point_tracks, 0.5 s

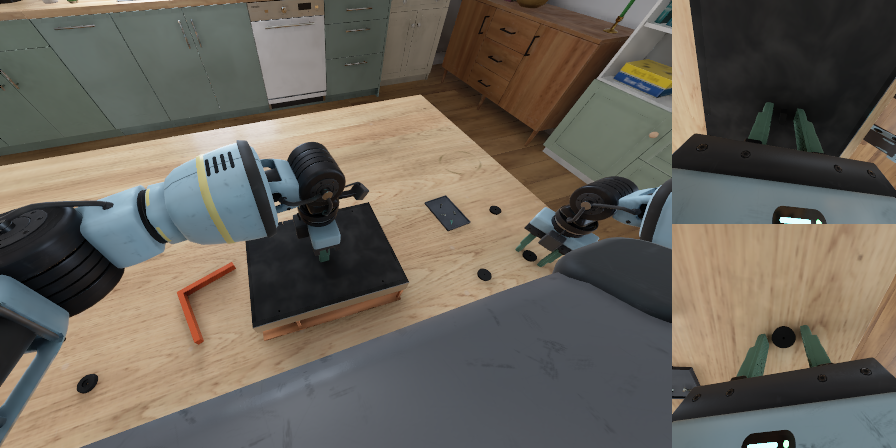R 501 77 623, 1 60 80, 62 62 -47, 46. L -31 53 521, -1 60 80, 28 77 -57, 30. Base. Head -18 53. Camera 557, 0 -60 -80
0: (566.3, 225.4, 0.527)
1: (518.4, 244.7, 0.638)
2: (544.2, 262.2, 0.607)
10: (317.7, 212.0, 0.425)
11: (323.6, 257.6, 0.507)
12: (317.7, 238.1, 0.535)
base: (0.000, 0.000, 0.000)
head: (-0.321, 0.924)

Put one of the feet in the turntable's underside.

0: (566.0, 225.0, 0.528)
1: (519.4, 245.2, 0.638)
2: (542.8, 261.0, 0.609)
10: (317.8, 212.0, 0.425)
11: (323.7, 257.6, 0.507)
12: (317.8, 238.1, 0.536)
head: (-0.318, 0.925)
